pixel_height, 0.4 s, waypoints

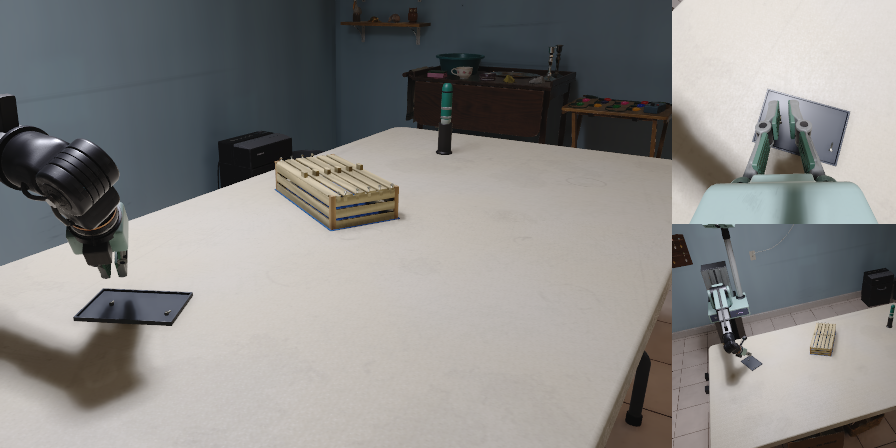R -337 386 865, -12 79 61, 98 0 20, 11. Base. Camera 449, 0 35 94, 100 1 0

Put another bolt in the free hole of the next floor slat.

R108281043503502501500 B500500500
